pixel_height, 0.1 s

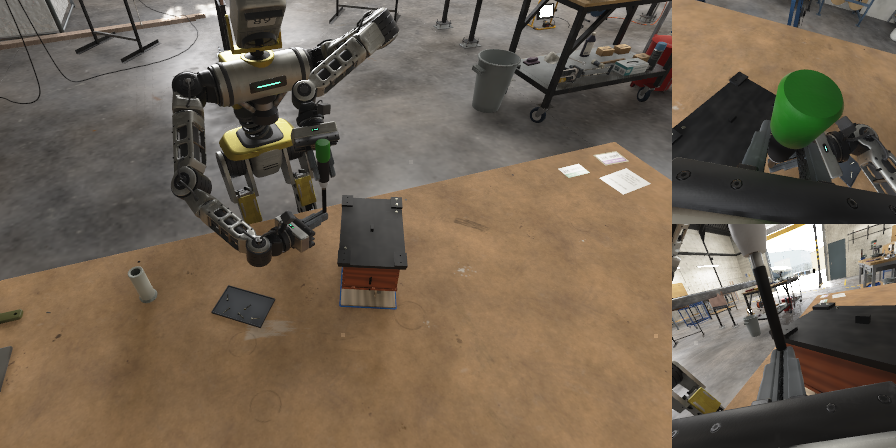R -36 768 801, 73 7 68, 68 0 -73, 2. L -27 622 799, 25 61 -75, -95 0 -32, 29. Base. Camera 960, 0 71 71, 100 0 0

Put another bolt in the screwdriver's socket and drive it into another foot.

R321214196501500499501 L323172342500500500471 B500500500
